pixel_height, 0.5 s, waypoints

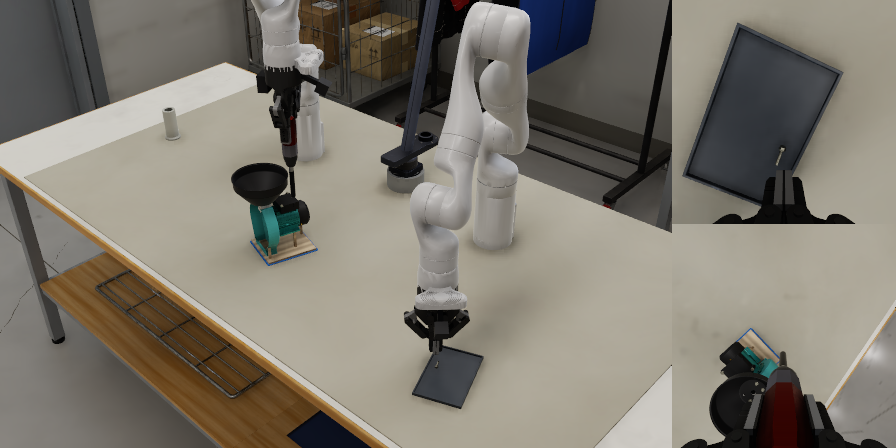R -128 731 1495, 0 100 -1, -27 -1 -96, 30. L 151 1038 1173, 0 100 0, -100 0 1, 0. Camera 1095, -2 54 84, 100 4 0

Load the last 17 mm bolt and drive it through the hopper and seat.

R287127365500500500489 L435348039
